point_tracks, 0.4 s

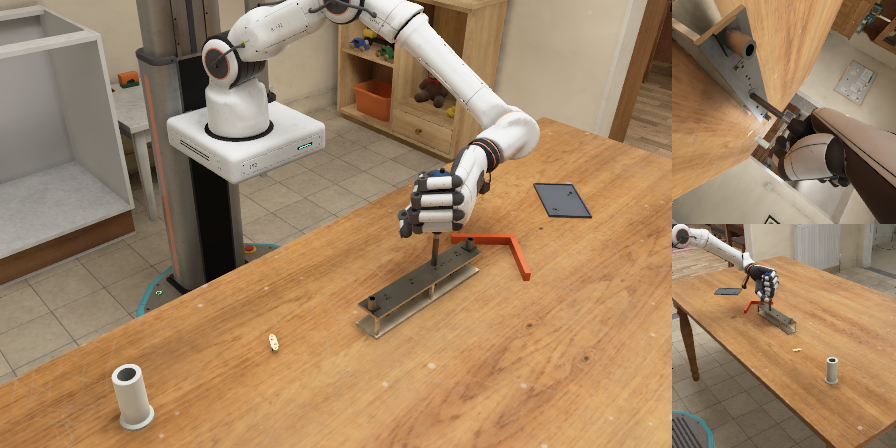R 93 -19 1050, -98 18 3, 10 68 -72, 0, tips 49 92 145, 29 60 90, 8 56 91, -14 51 84, -31 49 80. Base. Camera 717, 1 -84 -55
0: (455.7, 199.8, 1.046)
1: (387.0, 208.5, 1.057)
2: (388.9, 216.2, 1.042)
3: (0.049, 0.092, 0.145)
4: (0.029, 0.060, 0.090)
5: (0.008, 0.056, 0.091)
6: (-0.014, 0.051, 0.084)
7: (-0.031, 0.049, 0.080)
base: (0.000, 0.000, 0.000)

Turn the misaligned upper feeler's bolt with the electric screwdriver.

0: (455.8, 199.3, 1.046)
1: (387.1, 208.4, 1.057)
2: (389.1, 216.0, 1.043)
3: (0.049, 0.093, 0.145)
4: (0.029, 0.060, 0.086)
5: (0.007, 0.066, 0.086)
6: (-0.016, 0.062, 0.080)
7: (-0.032, 0.055, 0.071)
